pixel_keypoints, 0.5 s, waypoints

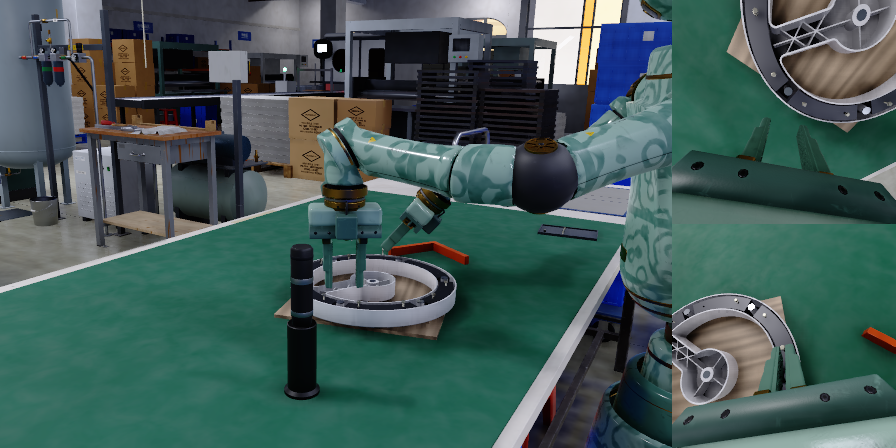R 110 42 1230, -62 69 36, 28 -24 93, 6. L 13 88 941, -1 97 24, 100 -1 6, 38. Base. Camera 417, 1 -97 -25

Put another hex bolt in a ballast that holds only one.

R591472501552534504553530499 L508471500 B500500500
